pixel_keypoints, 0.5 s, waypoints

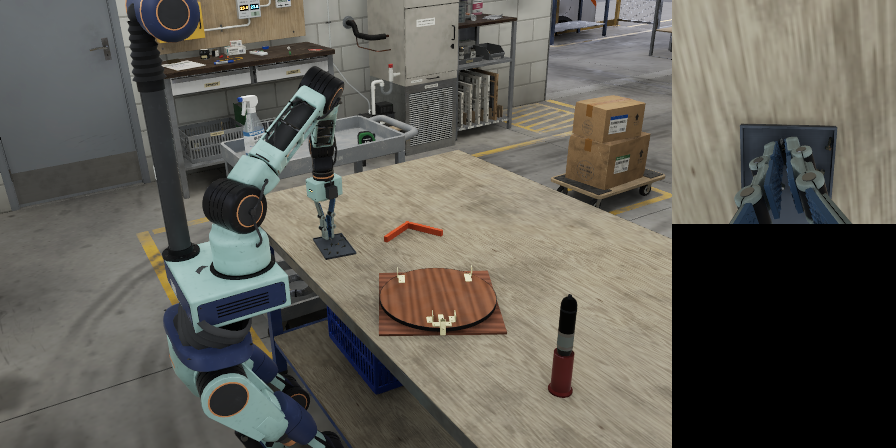R -26 26 1993, 6 91 41, 83 -28 48, 7. Base. Camera 1635, -6 -91 -41

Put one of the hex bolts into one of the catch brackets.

R497443472495499475504497470
